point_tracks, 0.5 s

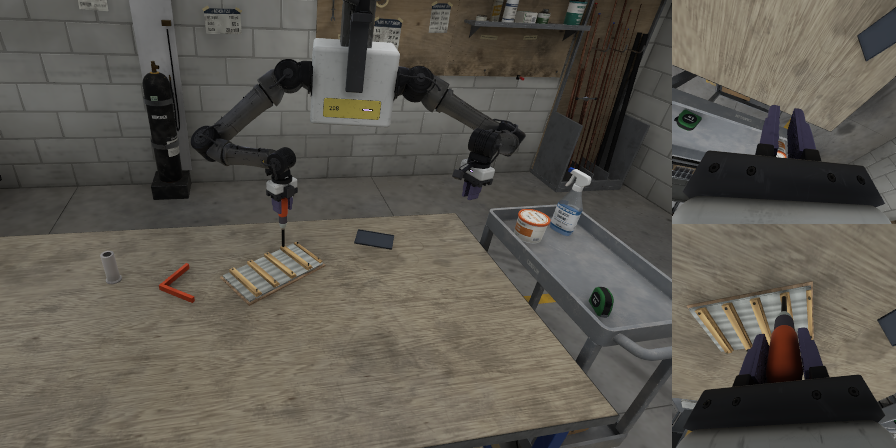R -186 -60 1503, -5 85 53, 72 -33 60, 35. L 427 -96 1377, -7 84 54, -49 -50 72, 14. Base. Camera 969, 6 -84 -54
0: (280.9, 174.4, 1.439)
1: (275.1, 208.3, 1.486)
2: (287.6, 203.4, 1.519)
10: (478.9, 158.1, 1.312)
11: (465.8, 190.4, 1.390)
12: (473.4, 195.2, 1.365)
base: (0.000, 0.000, 0.000)

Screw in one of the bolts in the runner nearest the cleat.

0: (281.1, 175.7, 1.443)
1: (279.1, 207.7, 1.501)
2: (283.7, 205.9, 1.513)
10: (478.9, 158.1, 1.313)
11: (465.8, 190.4, 1.390)
12: (473.4, 195.2, 1.366)
